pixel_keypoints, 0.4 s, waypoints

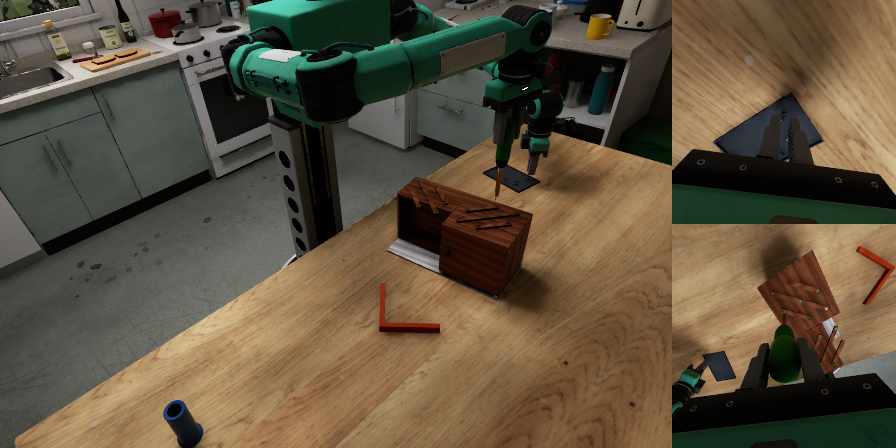R 356 -185 884, 10 78 61, -87 37 -33, 34. L 610 -171 1323, 10 78 61, -23 62 -75, 12. Base. Camera 1544, -10 -78 -61

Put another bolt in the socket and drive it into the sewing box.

R678293508672374501665379514 L694376514 B500501500
